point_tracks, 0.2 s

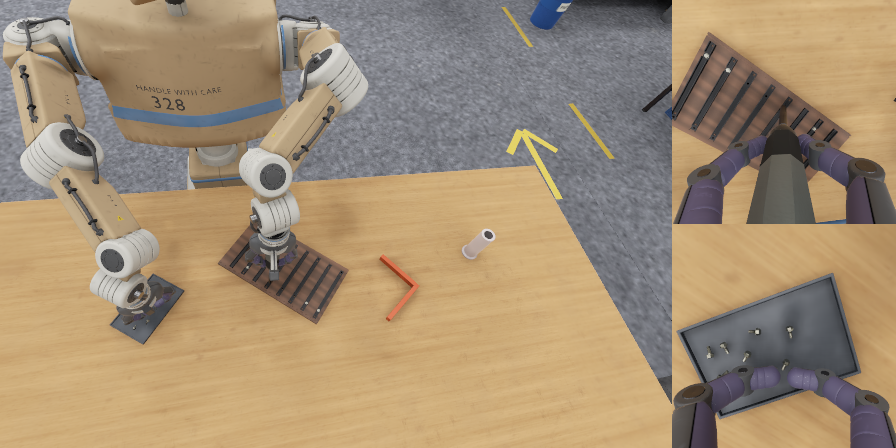R -441 204 822, -21 40 89, 74 -54 41, 5, tips 0 -11 130, 0 10 130. L -149 88 781, -19 47 86, -97 4 -24, 23, tips 0 19 145, 0 -21 146. Base. Camera 1637, 12 -49 -86
0: (138.6, 296.5, 0.715)
1: (149.1, 310.0, 0.817)
2: (159.0, 303.4, 0.827)
3: (0.000, -0.011, 0.130)
4: (0.000, 0.010, 0.130)
10: (272.2, 239.0, 0.678)
11: (261.1, 261.9, 0.776)
12: (279.9, 260.6, 0.786)
13: (0.000, 0.019, 0.145)
14: (0.000, -0.021, 0.146)
base: (0.000, 0.000, 0.000)

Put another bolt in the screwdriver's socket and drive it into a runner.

0: (139.3, 296.4, 0.716)
1: (149.6, 309.9, 0.818)
2: (159.5, 303.3, 0.828)
4: (0.000, 0.011, 0.130)
10: (287.3, 238.2, 0.688)
11: (271.3, 260.7, 0.783)
12: (283.3, 260.5, 0.792)
13: (0.000, -0.004, 0.134)
14: (0.000, 0.014, 0.129)
